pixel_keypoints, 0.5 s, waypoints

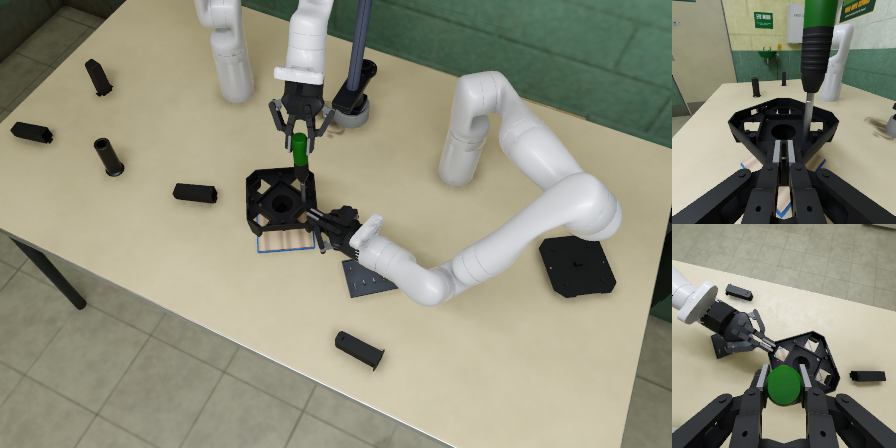R -73 -167 1176, -10 87 48, -98 -16 9, 31. L -41 -12 1280, -75 -43 49, 64 -65 41, 5. Camera 1987, 1 -52 -85

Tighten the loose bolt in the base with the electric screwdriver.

R468285496468374498459372495 L522527502485485503476498501
